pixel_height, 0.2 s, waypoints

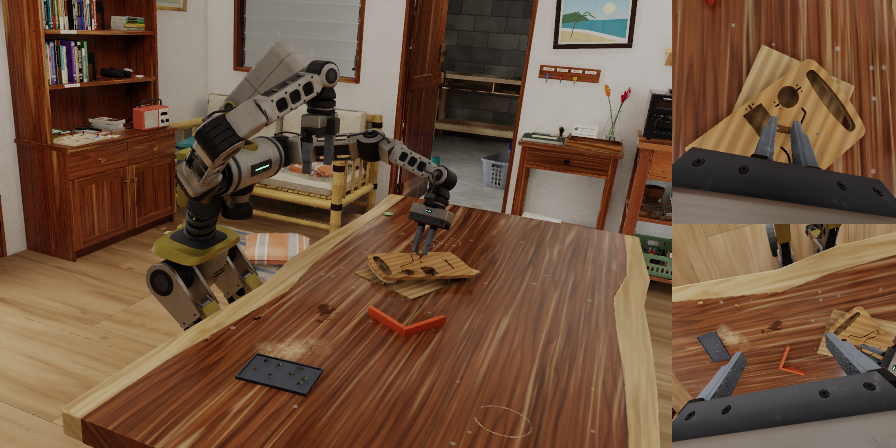R -23 325 1429, 0 100 -1, 38 1 92, 110. L 272 585 1592, -26 90 -35, -80 0 60, 20. Base. Camera 669, 2 31 95, 100 -6 0

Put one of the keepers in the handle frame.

R317163344500500500500 L427254078483457507480 B500500500
